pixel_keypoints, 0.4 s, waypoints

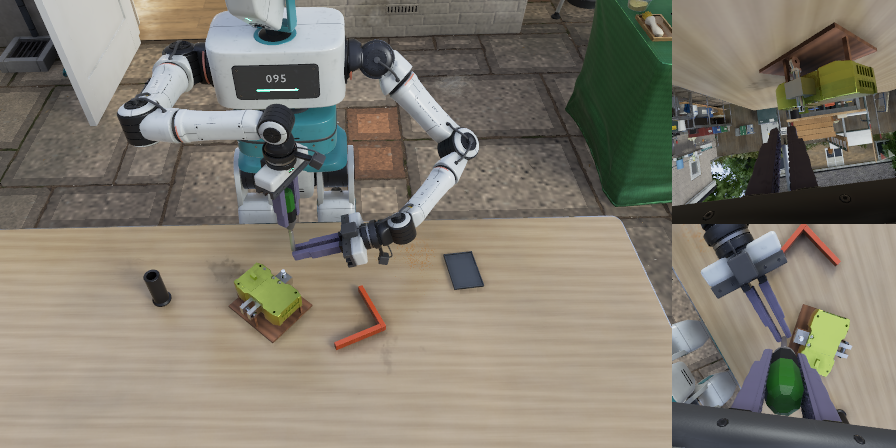R -108 -20 1248, 2 66 75, -53 64 -55, 32. L -92 68 1348, -95 23 20, 4 74 -67, 10. Base. Camera 1173, -3 -67 -75

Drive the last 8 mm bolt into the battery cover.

R447427499454480492449488507 L511523500465544502465533498 B500500500
